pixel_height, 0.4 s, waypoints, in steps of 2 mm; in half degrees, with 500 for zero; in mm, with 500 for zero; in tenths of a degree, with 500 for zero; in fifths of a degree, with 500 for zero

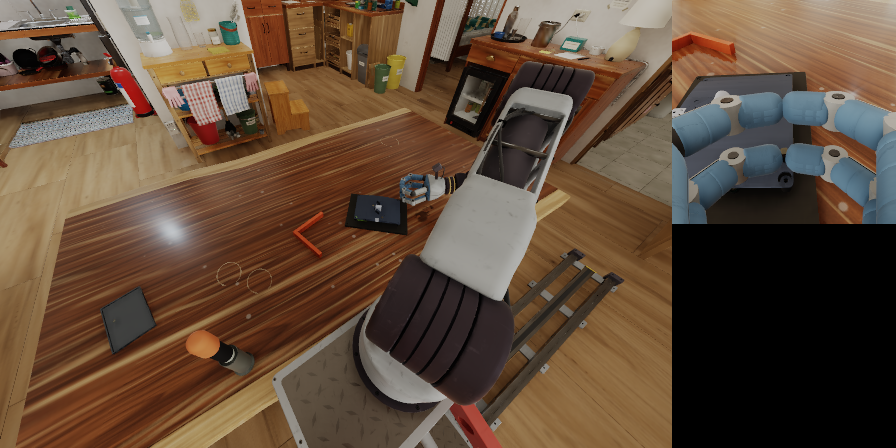R 229 544 617, -96 24 13, 14 4 99, 0, tips 18 -7 130, 18 7 130, -18 8 131, -18 -9 130. Base. Head -34 50. Camera 1377, 0 77 64, 100 0 0

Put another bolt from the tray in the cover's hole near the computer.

R397192409t500501500i500499499m500496498r500503498
